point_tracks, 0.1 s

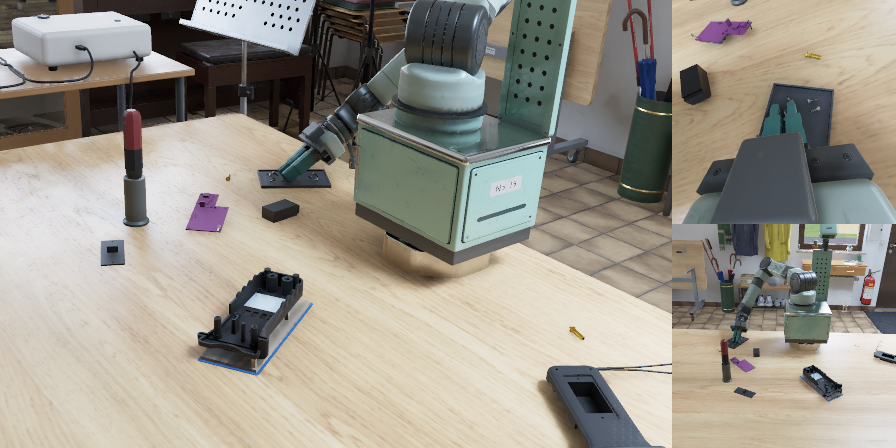R -102 -108 1769, -74 66 -14, -48 -38 79, 10. Camera 1405, 6 -91 -40
0: (328.9, 135.7, 1.786)
1: (289.8, 174.5, 1.757)
2: (283.5, 169.7, 1.781)

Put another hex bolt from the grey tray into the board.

0: (329.0, 135.7, 1.786)
1: (289.9, 174.6, 1.758)
2: (283.7, 169.8, 1.781)
